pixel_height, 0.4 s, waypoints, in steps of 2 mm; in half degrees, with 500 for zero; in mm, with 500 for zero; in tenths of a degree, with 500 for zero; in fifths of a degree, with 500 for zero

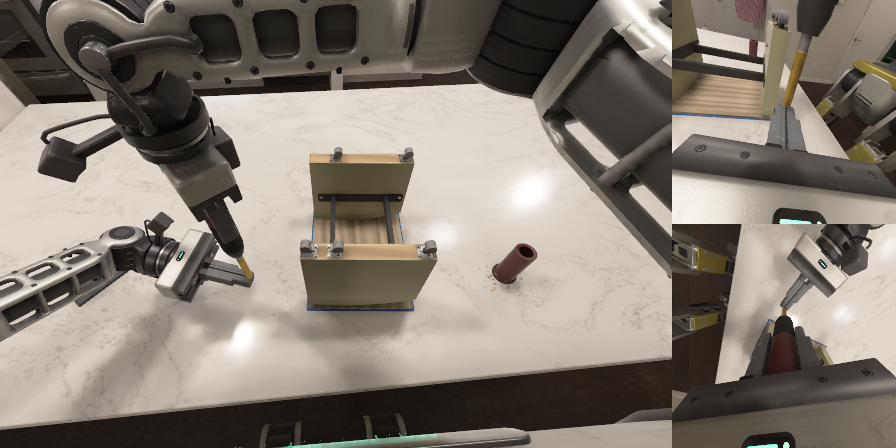R -145 283 216, 0 100 0, -65 0 76, 30. L -154 443 218, 97 17 -18, -19 0 -98, 1. Base. Head -4 53. Camera 1307, 0 80 60, 100 0 0

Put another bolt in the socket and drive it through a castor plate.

R220221513500464500490 L244277432501500501499 B500500500 E500500
